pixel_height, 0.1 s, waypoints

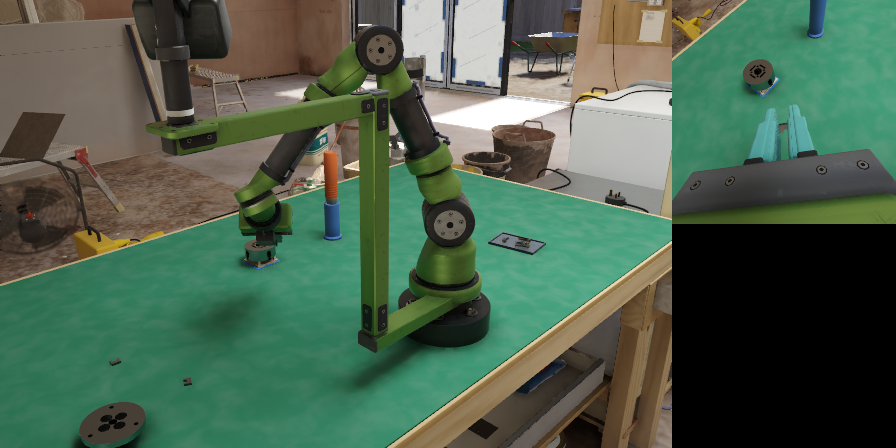R -140 461 1125, 1 63 77, 100 0 -2, 15. Camera 596, -1 37 93, 100 3 0

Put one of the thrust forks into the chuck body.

R265231131531550493485
